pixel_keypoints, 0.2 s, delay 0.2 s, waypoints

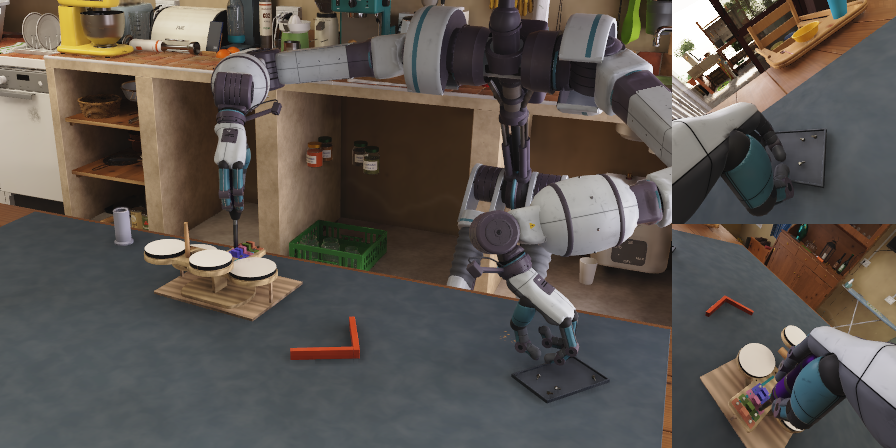R -224 -54 1760, -1 93 38, -10 37 -92, 25, tips 22 36 153, 34 81 155, 9 82 154. L 380 250 1442, 0 94 33, -87 -16 47, 0, tips 24 -45 133, 27 -72 136, 8 -54 93. Base. Camera 1547, 0 -93 -37

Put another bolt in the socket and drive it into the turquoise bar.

R397386500401459496398466504t501526491i498488496m499485494 L710611500i500500500m500500500 B501500500
